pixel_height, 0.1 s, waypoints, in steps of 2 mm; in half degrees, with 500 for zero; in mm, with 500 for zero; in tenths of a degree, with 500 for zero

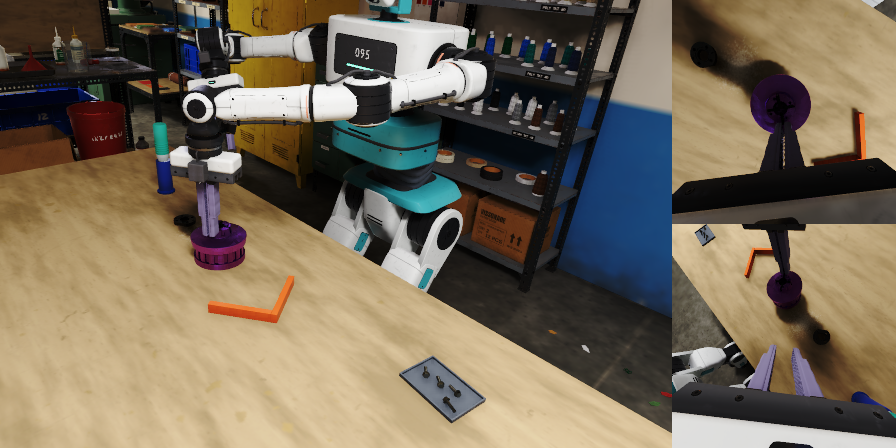R -253 397 1161, 17 89 -42, -97 23 9, 29. L -230 487 899, 0 100 0, 98 0 -22, 4. Base. Camera 1337, 3 46 89, 100 -6 0

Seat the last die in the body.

R223145470500500499500 L210229424500500500497 B500500500
